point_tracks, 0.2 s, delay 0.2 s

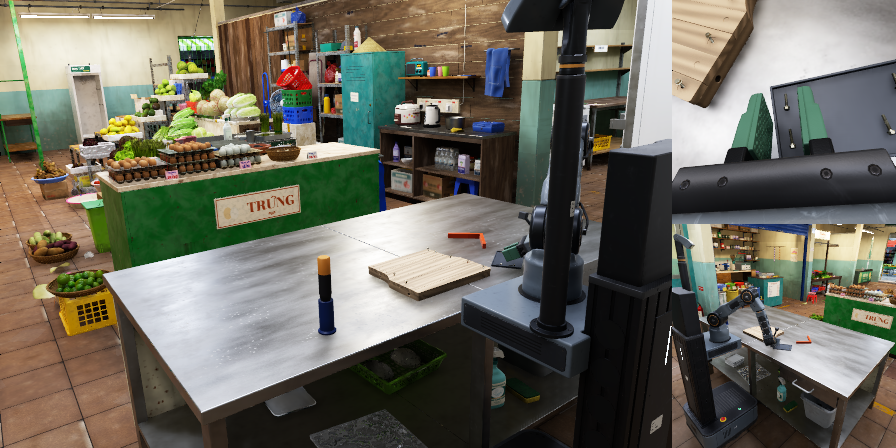R 572 98 1765, -77 37 52, 44 -27 86, 26. Base. Camera 1415, -4 -96 -28
0: (543.0, 239.7, 1.703)
1: (506.5, 254.8, 1.745)
2: (508.8, 250.4, 1.785)
base: (0.000, 0.000, 0.000)

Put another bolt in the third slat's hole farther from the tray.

0: (541.8, 239.8, 1.707)
1: (505.8, 254.3, 1.753)
2: (507.2, 251.2, 1.781)
